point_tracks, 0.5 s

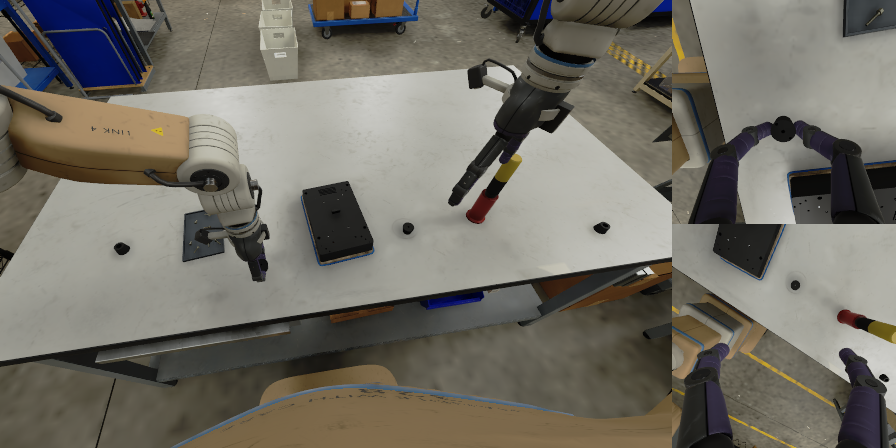R 230 -76 428, -5 59 81, 75 -51 42, 126, tips 0 -73 145, 0 74 145. L -160 87 588, -1 59 81, -17 -80 58, 21, tips 0 18 146, 0 -19 146. Base. Head -8 54. Camera 579, 0 -59 -81
0: (530.0, 102.1, 0.331)
1: (455.5, 196.4, 0.397)
2: (504.8, 155.9, 0.459)
3: (0.000, -0.073, 0.145)
4: (0.000, 0.074, 0.145)
10: (246.4, 232.5, 0.491)
11: (260.4, 255.4, 0.600)
12: (260.6, 272.2, 0.576)
13: (0.000, 0.018, 0.146)
14: (0.000, -0.019, 0.146)
base: (0.000, 0.000, 0.000)
head: (-0.147, 0.940)

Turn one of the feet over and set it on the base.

0: (510.7, 109.5, 0.356)
1: (418.0, 166.9, 0.398)
2: (459.7, 177.4, 0.469)
3: (0.000, -0.060, 0.146)
4: (0.000, 0.051, 0.147)
10: (230.5, 210.3, 0.444)
11: (260.8, 241.0, 0.549)
12: (261.9, 251.8, 0.534)
13: (0.000, 0.010, 0.143)
14: (0.000, -0.005, 0.141)
